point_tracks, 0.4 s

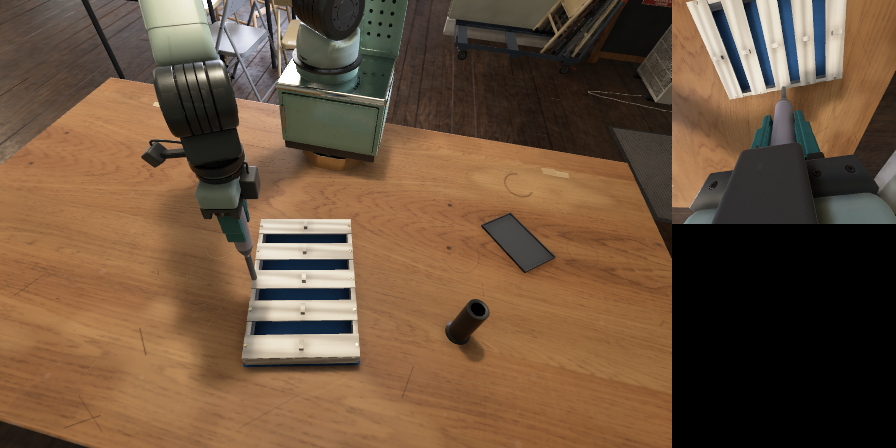R -158 2 543, -4 62 78, 2 78 -62, 30. Camera 651, 4 -61 -79
0: (219.7, 168.8, 0.448)
1: (239.3, 212.4, 0.558)
2: (234.5, 237.1, 0.527)

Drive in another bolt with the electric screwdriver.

0: (220.4, 171.9, 0.453)
1: (238.5, 221.7, 0.553)
2: (236.6, 231.4, 0.541)
